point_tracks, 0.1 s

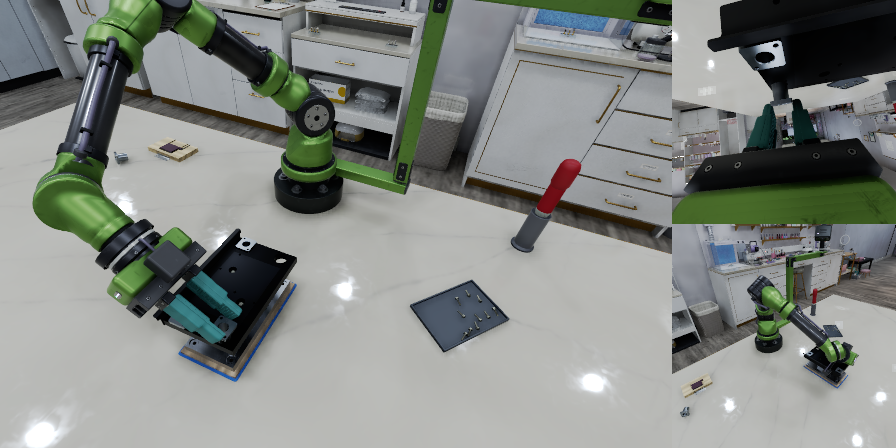R -145 123 415, 69 69 22, 37 -60 71, 26. Camera 500, 6 -74 -67
0: (142.4, 256.8, 0.388)
1: (208.4, 335.4, 0.399)
2: (230.9, 306.2, 0.431)

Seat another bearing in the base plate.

0: (140.3, 257.7, 0.393)
1: (214.0, 325.8, 0.408)
2: (223.9, 313.0, 0.422)
